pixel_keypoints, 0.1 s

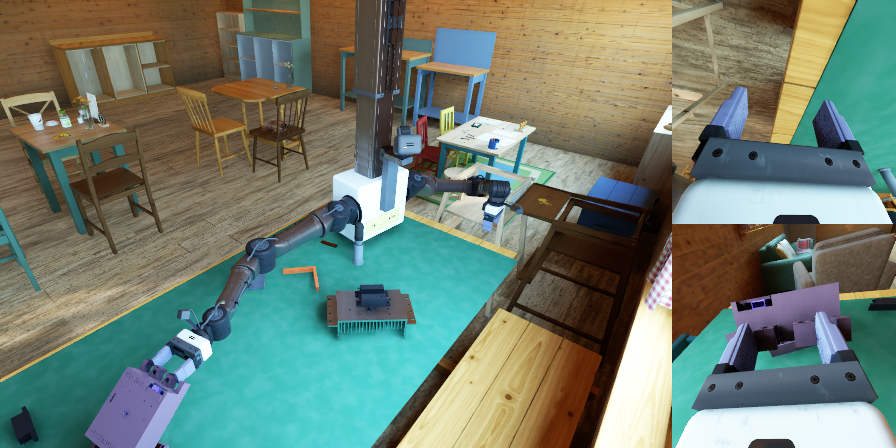R -424 366 1015, -49 47 -73, -87 -25 42, 71. L 691 -2 1787, 0 85 52, -64 40 -65, 82. Base. Camera 1024, 0 -85 -53

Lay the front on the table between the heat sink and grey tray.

R362672487338731488316711484 L658462500 B500500500
